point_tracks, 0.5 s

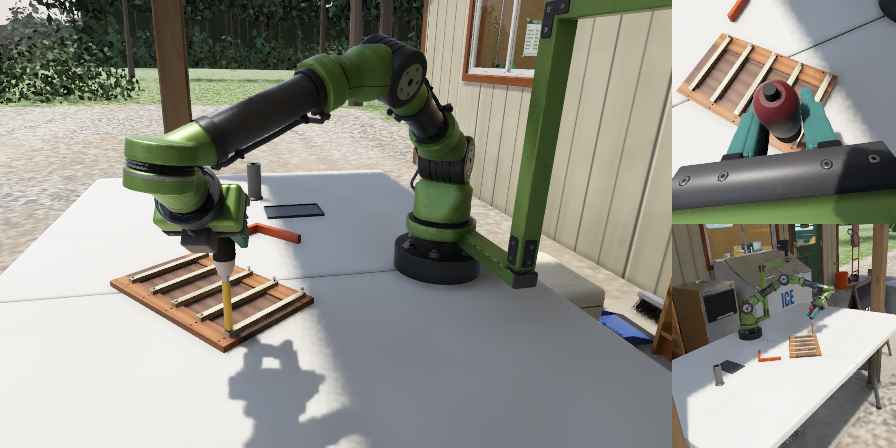R -147 16 633, 5 32 95, 100 1 -6, 35. Camera 382, 2 -94 -33
0: (195.7, 202.6, 0.520)
1: (205.3, 234.3, 0.635)
2: (245.5, 234.8, 0.632)

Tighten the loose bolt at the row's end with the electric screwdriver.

0: (196.1, 205.6, 0.521)
1: (209.0, 236.8, 0.636)
2: (241.9, 237.2, 0.634)
